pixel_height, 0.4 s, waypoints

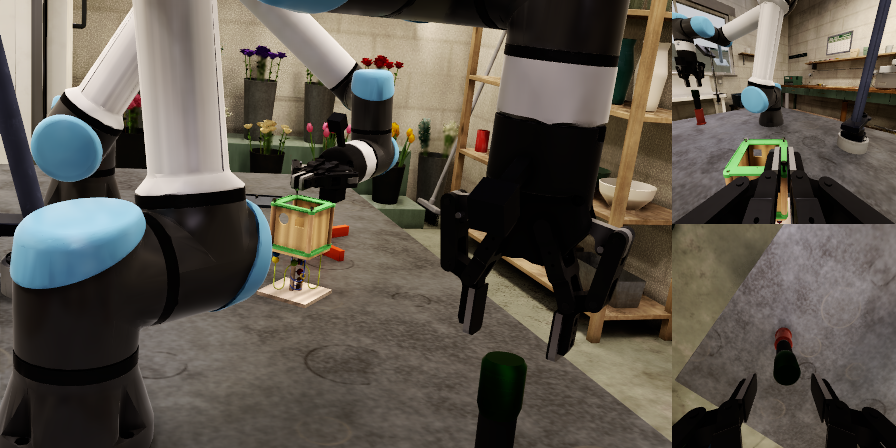R 154 208 551, 0 100 0, -83 0 55, 59. L -24 270 1246, -47 4 -88, -88 0 47, 6. Camera 439, 3 26 97, 100 -10 0

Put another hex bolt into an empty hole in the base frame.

R515318231 L304181167500500500494
